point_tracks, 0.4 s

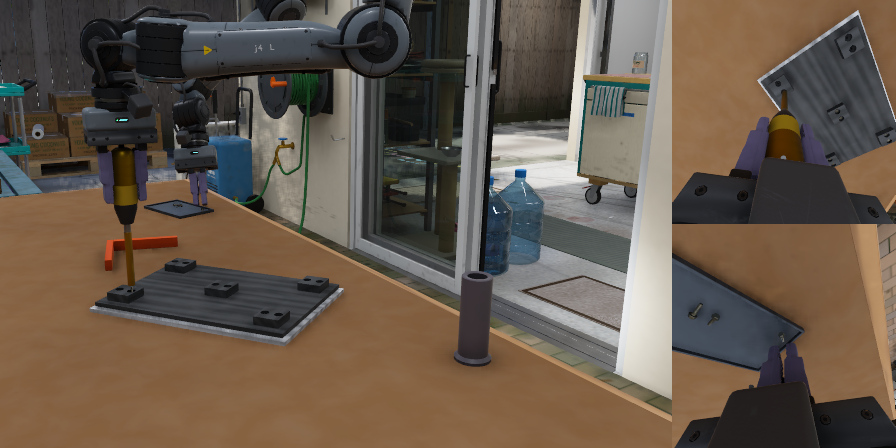R -316 -55 1636, 12 99 -11, 99 -11 9, 8. L -307 -46 1023, 0 97 25, 91 -10 41, 35. Base. Camera 400, 1 -97 -26
0: (194.2, 149.0, 1.649)
1: (193.3, 199.9, 1.634)
2: (205.2, 198.7, 1.637)
10: (117.7, 108.4, 0.993)
11: (143.3, 190.0, 1.034)
12: (104.2, 193.3, 1.012)
base: (0.000, 0.000, 0.000)

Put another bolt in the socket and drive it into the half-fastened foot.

0: (194.5, 152.5, 1.651)
1: (193.3, 203.4, 1.636)
2: (205.8, 202.1, 1.639)
10: (116.8, 109.3, 0.994)
11: (139.0, 191.1, 1.033)
12: (106.7, 193.8, 1.014)
